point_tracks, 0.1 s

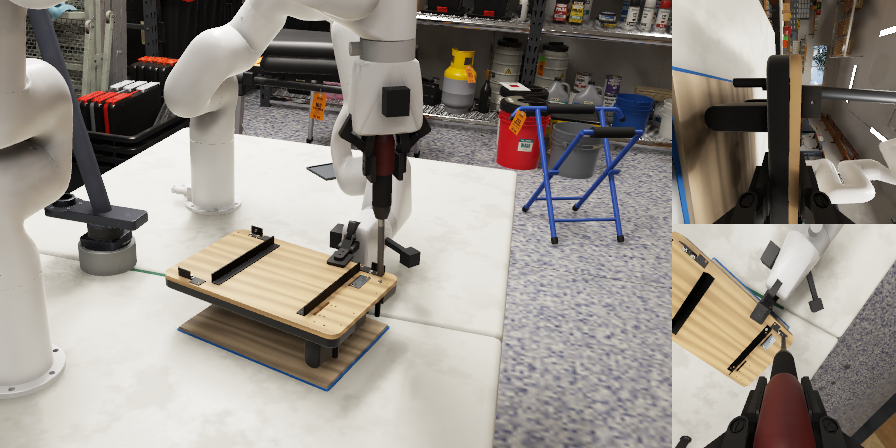R 70 -88 1014, 0 92 39, 97 -9 21, 34. L 8 69 1138, -39 39 -84, 4 -90 -43, 23. Camera 610, 5 -91 -40
0: (385.6, 78.8, 0.967)
1: (365.6, 163.2, 1.008)
2: (401.1, 160.5, 1.019)
10: (365.9, 235.9, 1.239)
11: (340.4, 254.0, 1.129)
12: (339.3, 277.1, 1.148)

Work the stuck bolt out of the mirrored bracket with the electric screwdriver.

0: (384.5, 81.5, 0.965)
1: (375.8, 165.1, 1.009)
2: (388.9, 163.9, 1.015)
10: (365.6, 235.6, 1.238)
11: (340.0, 261.1, 1.134)
12: (339.6, 271.9, 1.143)
